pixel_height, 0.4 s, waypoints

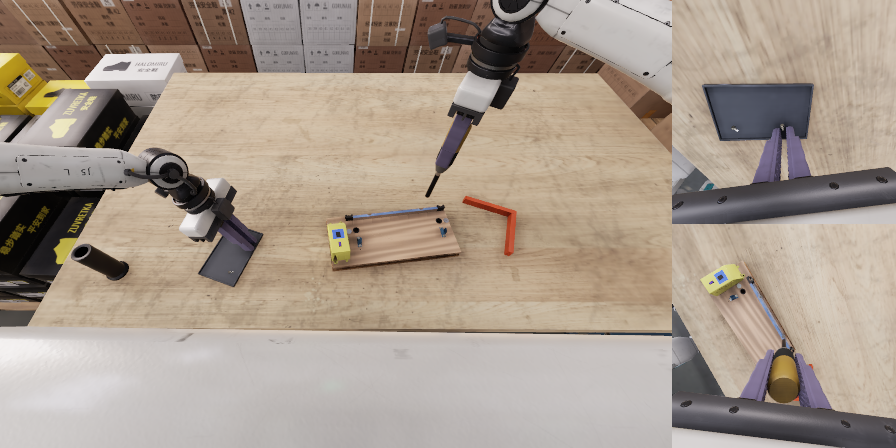R 220 374 390, 0 100 0, 51 0 86, 34. L -215 578 296, 30 95 -6, 19 0 98, 9. Base. Camera 596, 0 86 52, 100 0 0

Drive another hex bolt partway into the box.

R446152223500500500490 L248242017500500500492 B500500500
